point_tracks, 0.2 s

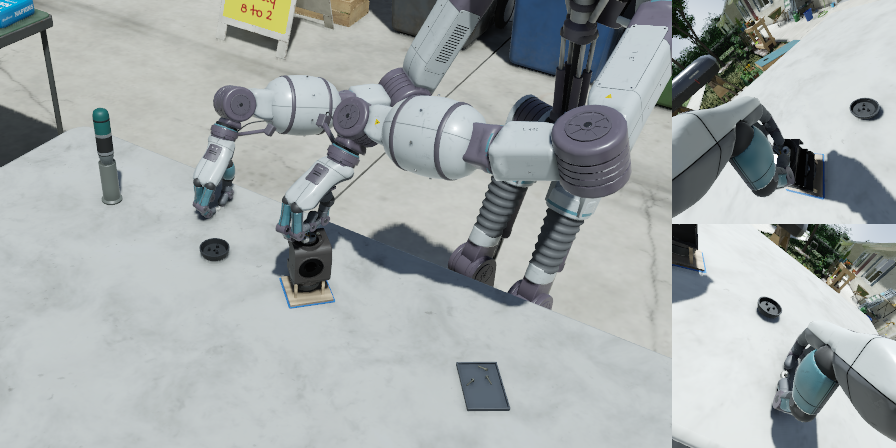R -281 -34 1886, -5 80 59, -49 50 -72, 9, tips 25 37 133, 26 79 135, 8 55 93. L -61 22 1600, -5 80 59, 69 -40 60, 8, tips 24 -38 133, 26 -78 135, 8 -54 93. Base. Camera 1112, 5 -80 -60
0: (212.8, 165.2, 1.815)
1: (218.7, 205.5, 1.897)
2: (211.2, 211.6, 1.876)
3: (0.025, 0.037, 0.133)
4: (0.026, 0.079, 0.135)
5: (0.008, 0.055, 0.093)
10: (306.3, 183.8, 1.529)
11: (309.5, 231.2, 1.609)
12: (299.4, 236.9, 1.592)
13: (0.024, -0.038, 0.133)
14: (0.026, -0.078, 0.135)
15: (0.008, -0.054, 0.093)
base: (0.000, 0.000, 0.000)

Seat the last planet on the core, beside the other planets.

0: (212.9, 166.0, 1.816)
1: (218.7, 206.2, 1.898)
2: (211.2, 212.4, 1.877)
3: (0.025, 0.038, 0.133)
4: (0.026, 0.080, 0.135)
10: (306.3, 184.1, 1.530)
11: (309.5, 231.5, 1.609)
12: (299.5, 237.2, 1.593)
14: (0.026, -0.079, 0.135)
15: (0.009, -0.054, 0.093)
